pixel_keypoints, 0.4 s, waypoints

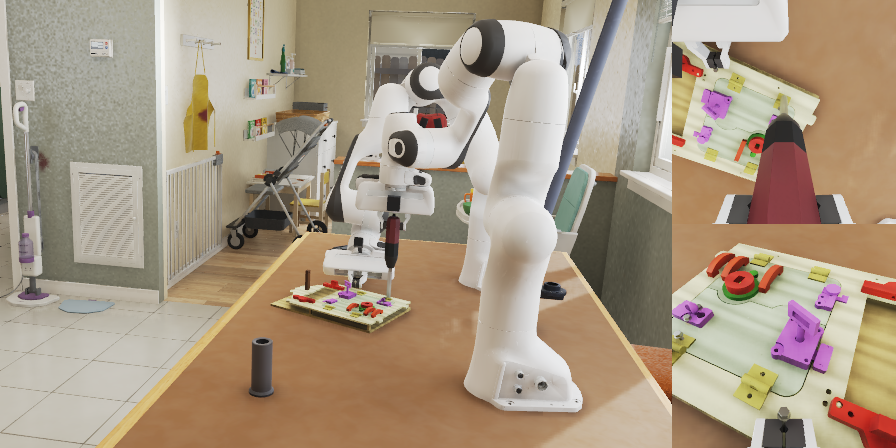R 55 162 1832, -16 67 -72, -99 -8 15, 2. L 148 1 1715, -5 97 22, 99 8 -15, 34. Camera 590, 4 -98 -22

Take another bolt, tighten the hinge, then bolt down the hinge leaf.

R525542500521587501516587500 L559433500560502502553501499
